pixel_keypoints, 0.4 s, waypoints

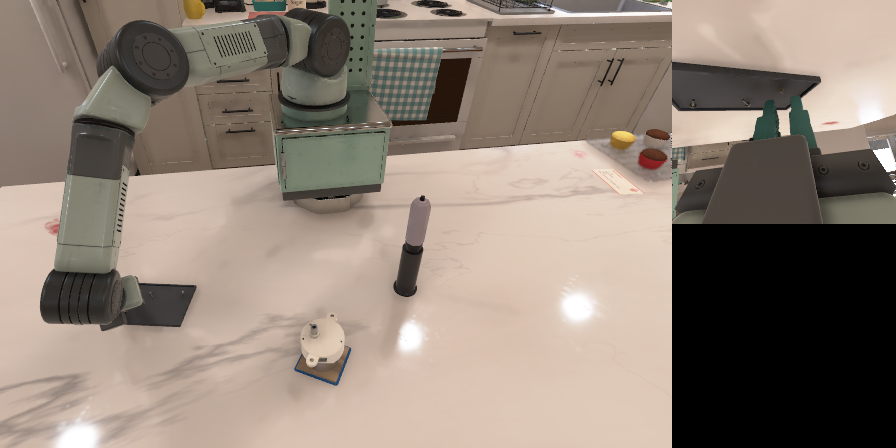R -394 142 699, -31 22 92, -89 28 -37, 16. Camera 596, 2 -77 -63

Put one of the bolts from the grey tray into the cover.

R270619516297617513276627514
